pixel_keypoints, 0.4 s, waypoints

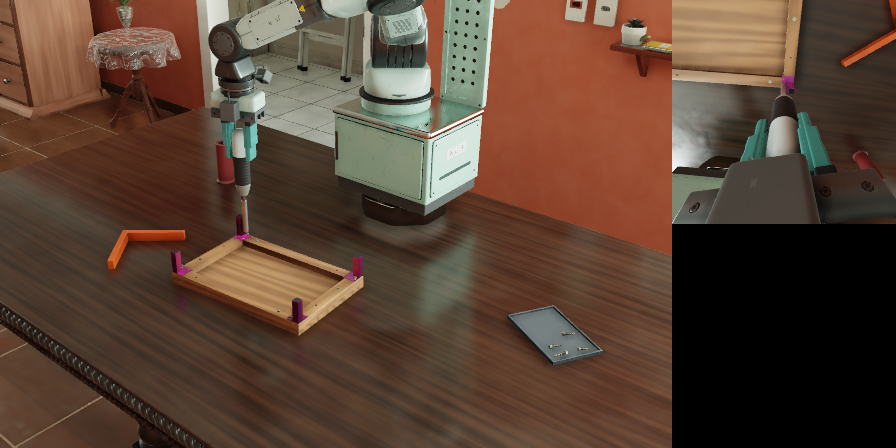R -187 -142 1597, 0 89 46, -94 -16 32, 32. Camera 815, 0 -89 -46

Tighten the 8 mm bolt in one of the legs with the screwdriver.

R403303503411391506402389500
